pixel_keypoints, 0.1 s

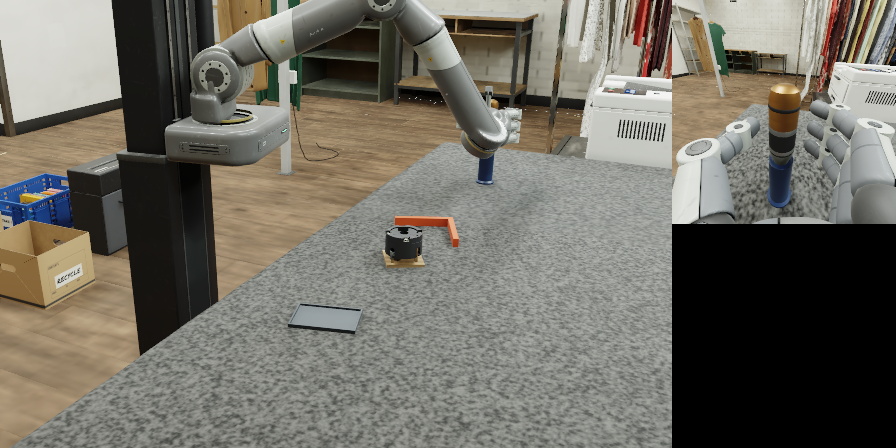R 409 -269 1850, 26 -24 93, 97 10 -24, 65, tips 0 -45 176, 30 43 178, 0 43 178, -30 42 178. Base. Camera 1339, 0 -93 -36

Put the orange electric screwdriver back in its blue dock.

R650355500635346500670349499t500497500i500502500m500502500r500503501 B500500500
